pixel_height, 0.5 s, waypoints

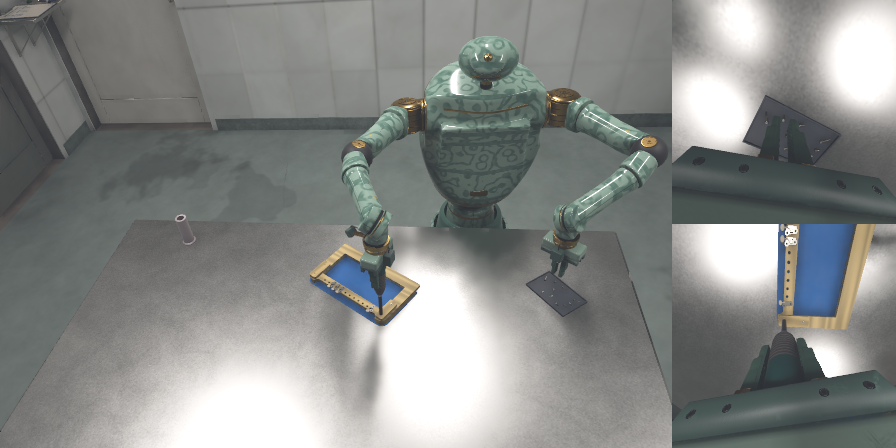R -1 1098 993, -1 100 0, 45 1 89, 35. L 534 1234 1096, 1 100 0, 70 -1 -71, 11. Base. Camera 1282, -7 66 74, 99 11 0

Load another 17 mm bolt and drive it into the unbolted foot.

R377272207501500500490 L557270048500500500500 B500500500
